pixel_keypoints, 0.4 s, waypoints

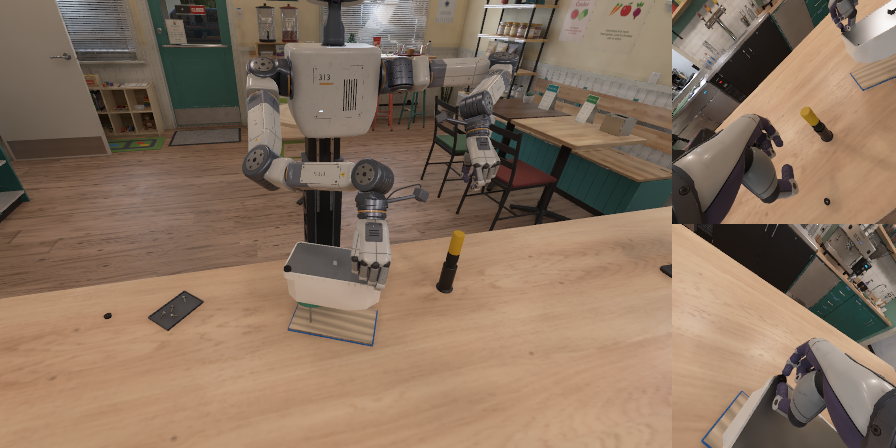R 84 125 706, -3 84 54, -2 54 -84, 4, tips 17 33 107, 18 59 108, 6 45 65, -10 42 58, -22 41 53. L 377 -105 938, -3 84 54, -8 -54 84, 17, tips 17 -24 107, 17 -69 108, 7 -44 74, -10 -40 66, -21 -39 59. Base. Camera 687, 2 -84 -55

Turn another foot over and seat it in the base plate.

R543521506537585502538594510t500502499i501495498m500500500r500500500l501500500 L642382500628438504635449496t500500500m500500500r500500500l500500500
